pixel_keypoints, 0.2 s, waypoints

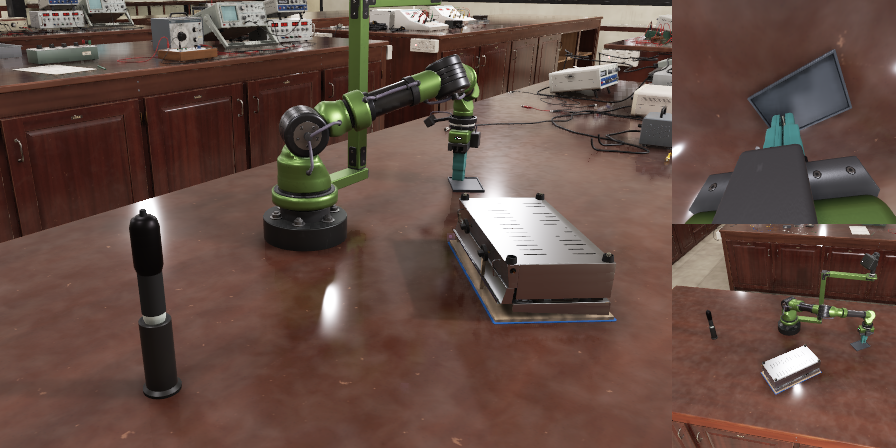R 318 -127 1638, 0 93 36, -36 33 -87, 6. Camera 479, 0 -94 -35

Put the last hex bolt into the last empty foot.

R628354495625422493624424497
